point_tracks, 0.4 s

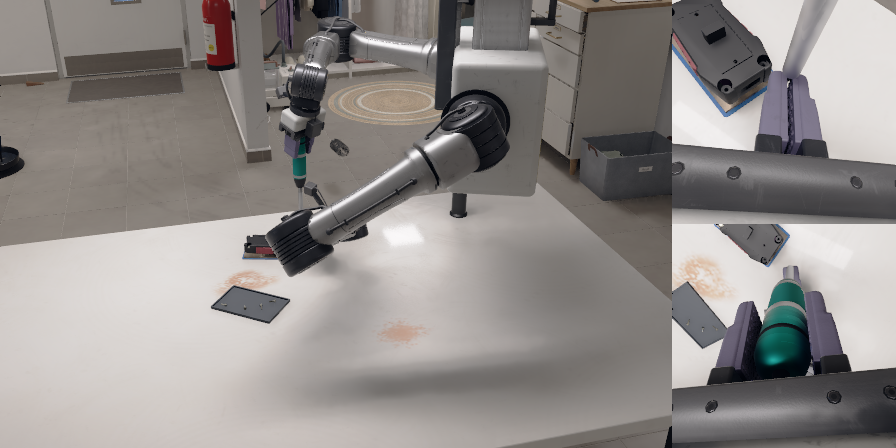R -89 -177 1793, -18 77 61, 71 -33 62, 32. L -73 12 1875, -61 8 79, 73 -32 60, 2. Base. Camera 948, -2 -89 -46
0: (304.8, 102.3, 1.719)
1: (288.8, 150.0, 1.776)
2: (305.1, 144.0, 1.809)
10: (334.9, 224.0, 1.780)
11: (308.3, 226.3, 1.881)
12: (301.5, 229.2, 1.868)
base: (0.000, 0.000, 0.000)

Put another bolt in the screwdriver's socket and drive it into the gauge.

0: (306.6, 101.4, 1.723)
1: (294.4, 148.1, 1.784)
2: (299.5, 145.4, 1.799)
10: (334.8, 224.1, 1.780)
11: (307.9, 226.4, 1.881)
12: (301.7, 229.1, 1.869)
